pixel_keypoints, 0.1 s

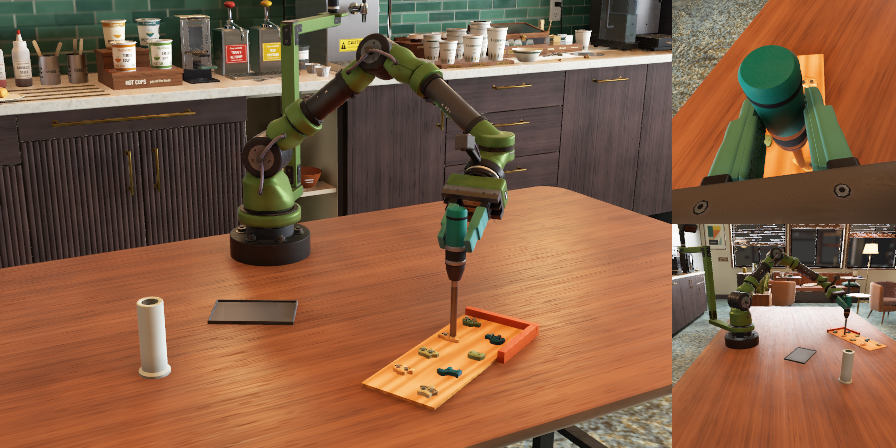R 189 24 1349, -39 72 -57, -89 -13 45, 33. Camera 605, 0 -95 -30

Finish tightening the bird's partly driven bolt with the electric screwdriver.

R641446501625526507612523496
